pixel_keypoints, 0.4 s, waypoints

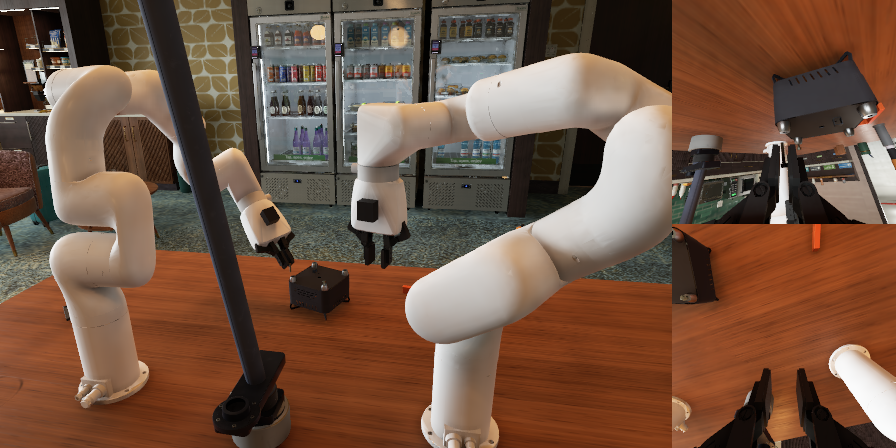R 82 56 876, 3 94 33, 86 14 -48, 26. L -129 83 1119, 52 83 -20, 75 -33 58, 8. Camera 582, -2 -94 -33

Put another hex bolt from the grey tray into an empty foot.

R542453500530539500551545500 L427494503453551501447555505
